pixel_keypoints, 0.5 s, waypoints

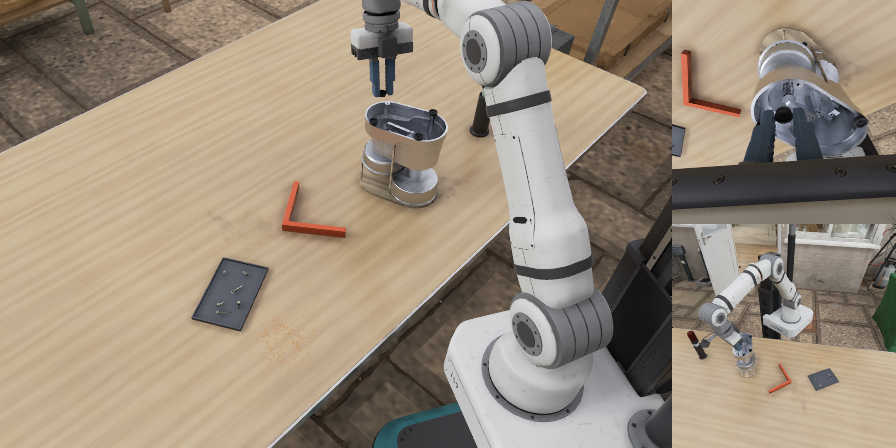R 94 -270 1185, 6 83 55, 96 -20 19, 17. Base. Camera 1679, 1 -67 -74

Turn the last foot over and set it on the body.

R549211526543300526557297525 B500500501
